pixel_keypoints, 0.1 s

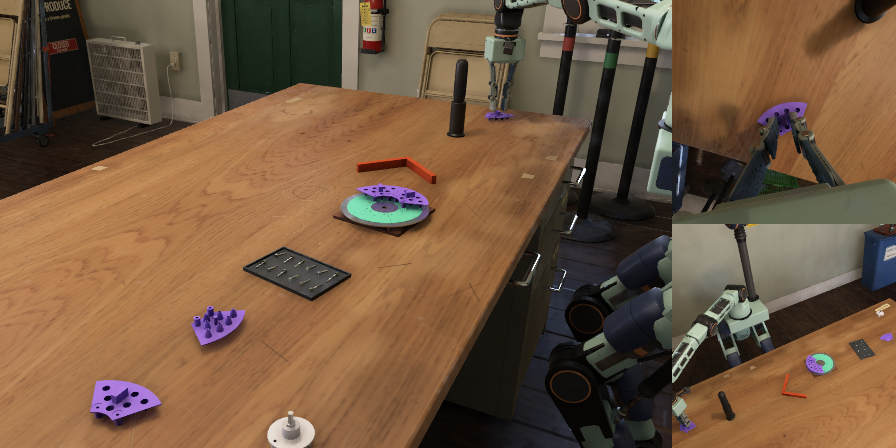R 466 -345 1833, 0 91 42, -99 6 -13, 21. Base. Camera 509, 1 -91 -42

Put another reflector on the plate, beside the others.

R665260503667323503653324503
